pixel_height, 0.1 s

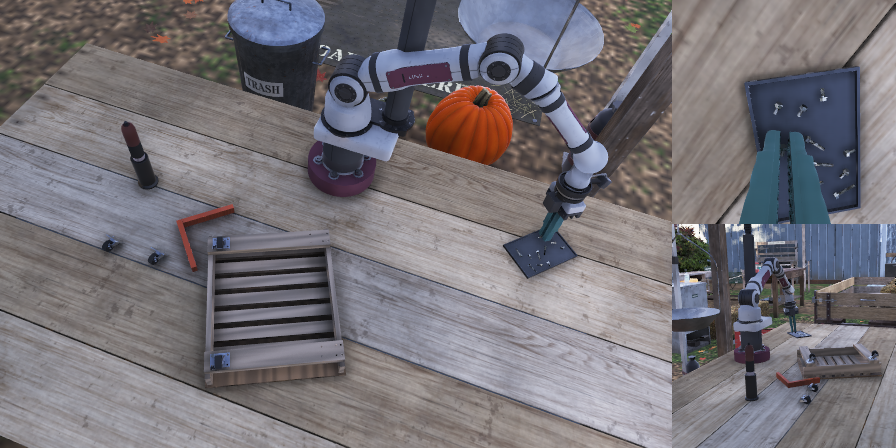R 562 957 639, 3 99 -10, 22 -11 -97, 6. Camera 986, 6 83 56, 100 -7 0

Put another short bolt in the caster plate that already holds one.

R545232036499498501494
